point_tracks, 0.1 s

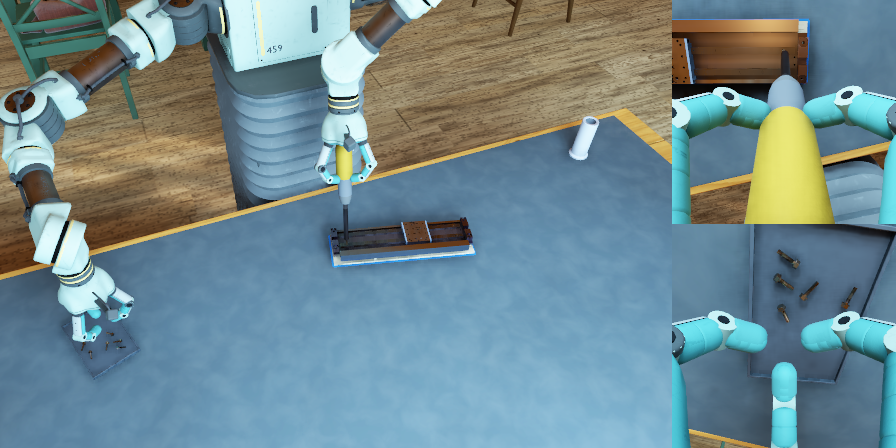R -449 190 1116, 0 68 73, -95 22 -20, 26, tips 0 -21 132, 18 11 133, -18 11 132. L 19 -92 1195, 3 86 51, -81 32 -49, 24, tips 0 23 132, 17 -9 132, -16 -9 132. Base. Camera 986, 0 -68 -73
0: (82.3, 283.8, 1.028)
1: (114.6, 318.3, 1.121)
2: (89.8, 324.4, 1.111)
3: (0.000, -0.021, 0.132)
4: (0.018, 0.011, 0.133)
5: (-0.018, 0.011, 0.132)
10: (343.0, 123.4, 1.134)
11: (335.8, 181.5, 1.184)
12: (352.8, 175.6, 1.206)
13: (0.000, 0.023, 0.132)
14: (0.017, -0.009, 0.132)
15: (-0.016, -0.009, 0.132)
base: (0.000, 0.000, 0.000)

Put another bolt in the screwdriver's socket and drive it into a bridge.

0: (82.3, 283.6, 1.028)
1: (114.7, 318.1, 1.121)
2: (89.8, 324.2, 1.111)
3: (0.000, -0.021, 0.133)
5: (-0.018, 0.010, 0.133)
10: (344.6, 122.5, 1.135)
11: (340.0, 179.6, 1.188)
12: (351.2, 175.8, 1.203)
13: (0.001, 0.008, 0.121)
14: (-0.003, 0.004, 0.115)
15: (0.001, 0.001, 0.119)
